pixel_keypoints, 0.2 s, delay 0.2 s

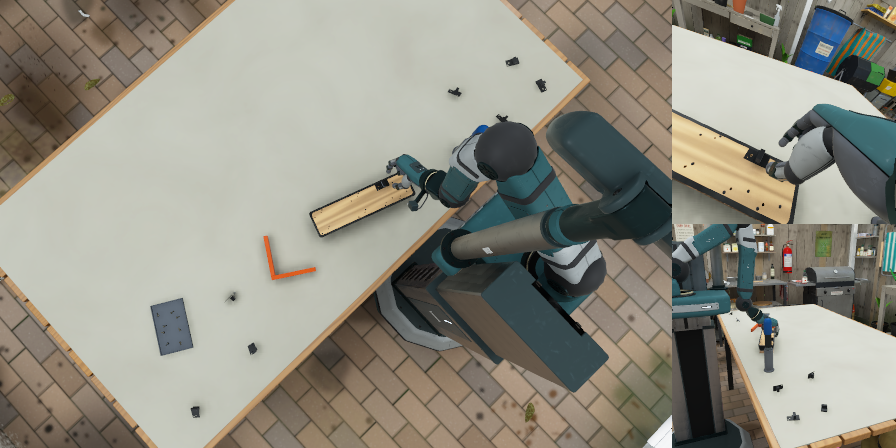R 162 -132 1326, -35 22 91, -37 -93 8, 17, tips 15 25 124, 16 70 126, 6 44 71. Base. Camera 1386, 1 -11 -99

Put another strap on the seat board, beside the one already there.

R577408499560440499554418500t500500500i500500500m500500502
